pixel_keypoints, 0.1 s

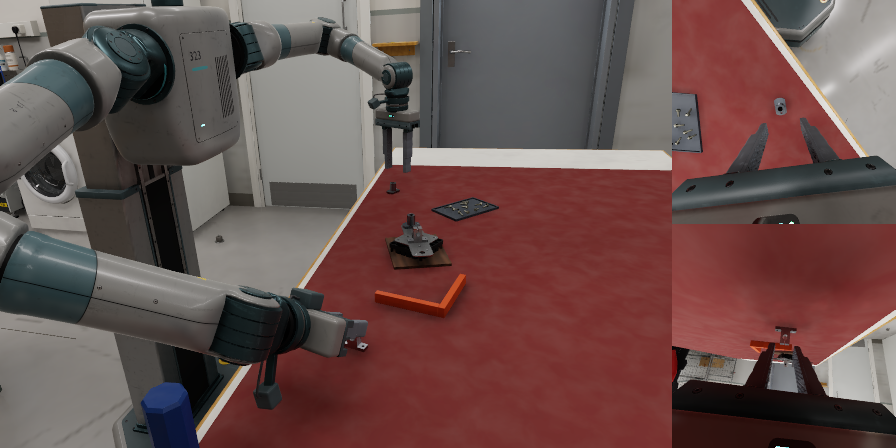R 18 154 774, 46 17 87, -85 -18 49, 34. L 183 -172 1488, 6 92 38, -68 -24 69, 60. Base. Camera 488, -6 -92 -38

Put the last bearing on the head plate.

R476616484526641488497619487 L560352500 B500500500
